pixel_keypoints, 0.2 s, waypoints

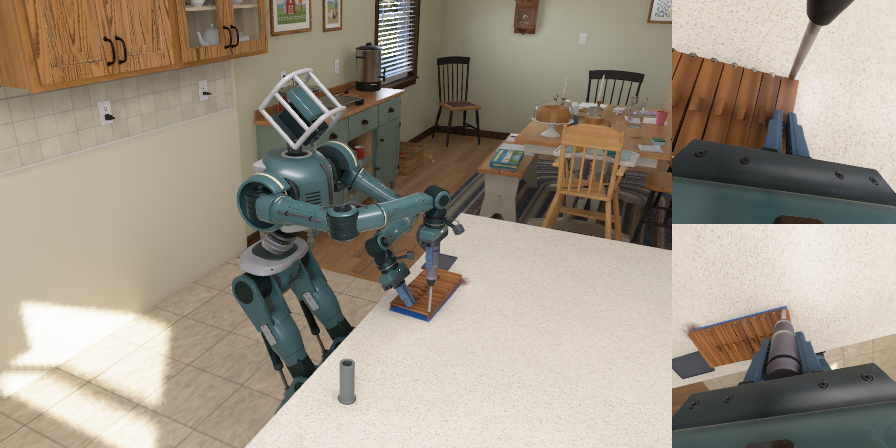R 292 115 1724, 1 92 39, -54 33 -77, 32. L 236 249 1820, 51 86 2, -53 33 -78, 7. Base. Camera 985, 0 -92 -39

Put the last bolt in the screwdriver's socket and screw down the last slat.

R597503501596555494593559508 L553568501571618503573615499 B500500500
